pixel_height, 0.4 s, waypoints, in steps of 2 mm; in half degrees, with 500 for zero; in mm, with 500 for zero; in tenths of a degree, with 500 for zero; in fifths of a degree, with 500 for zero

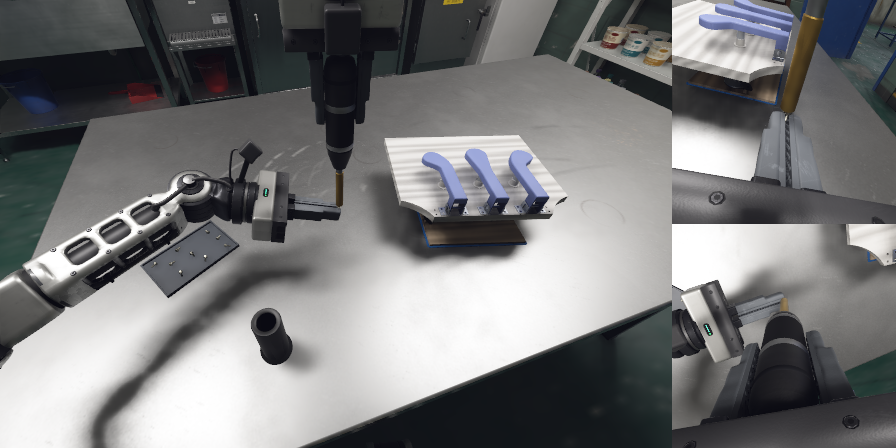R 5 180 346, 0 100 -1, 100 0 3, 37. L -6 348 341, 97 22 7, 8 0 -100, 1. Base. Head -4 48. Camera 1222, 0 74 67, 100 0 0

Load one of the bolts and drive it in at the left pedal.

R339115518500500500490 L332208439500500499499 B500500500 E499500
